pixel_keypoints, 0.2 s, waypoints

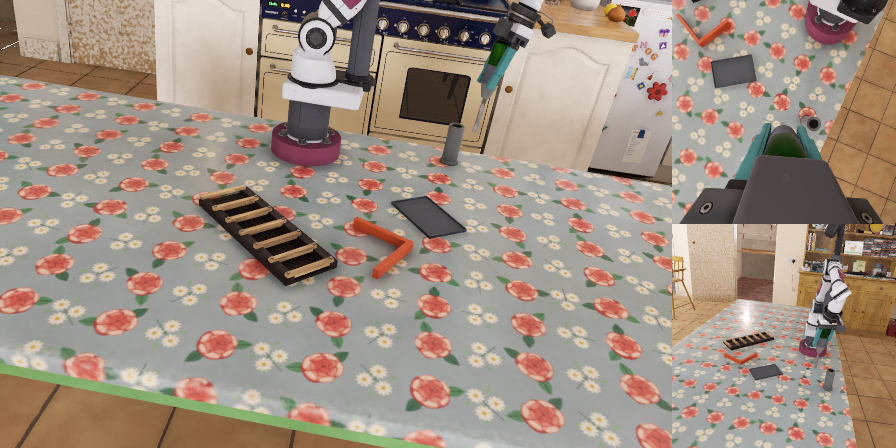R 342 -323 1398, -41 83 39, -21 -50 84, 37. Camera 644, 12 -85 -51

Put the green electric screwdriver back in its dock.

R672202522644275536642271514
